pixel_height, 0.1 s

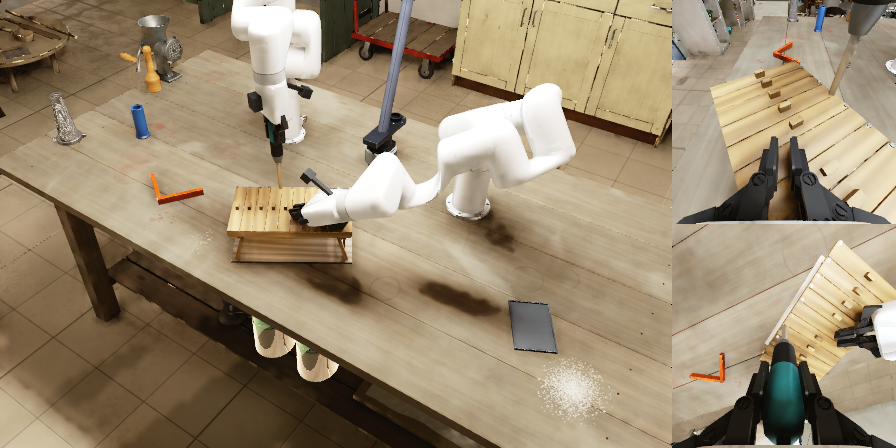R -148 833 1314, 3 100 2, 53 1 -85, 31. L -85 986 1189, -75 49 45, 51 0 86, 12. Camera 1126, 0 65 76, 100 0 0

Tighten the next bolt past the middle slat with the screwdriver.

R274133285501501500469 L300212135500500499501
